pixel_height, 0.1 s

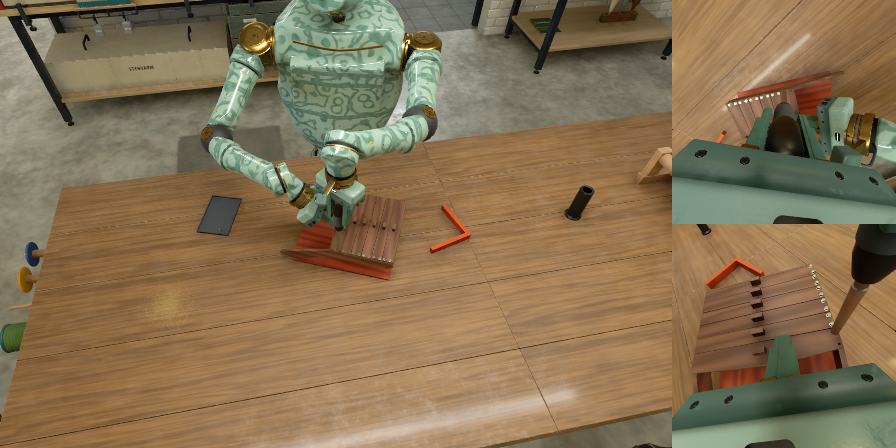R 14 975 813, 74 64 -19, -24 0 -97, 0. L 9 855 742, -1 100 -2, -76 0 65, 34. Base. Camera 1068, 0 77 64, 100 0 0

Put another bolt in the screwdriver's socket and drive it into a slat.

R340225093500500500503 L338216208501500500466 B500500500
